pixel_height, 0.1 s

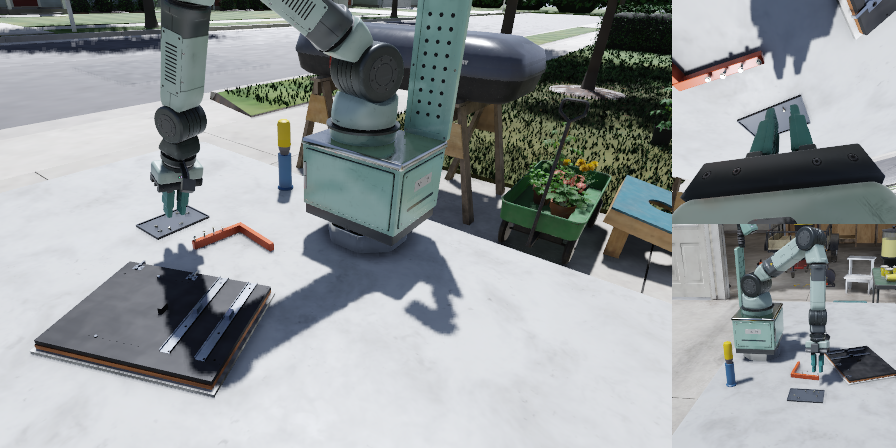R -351 443 855, -26 95 17, -75 -9 -65, 19. Camera 527, 1 48 88, 100 -3 0

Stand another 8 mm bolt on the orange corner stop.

R160203079499496495500
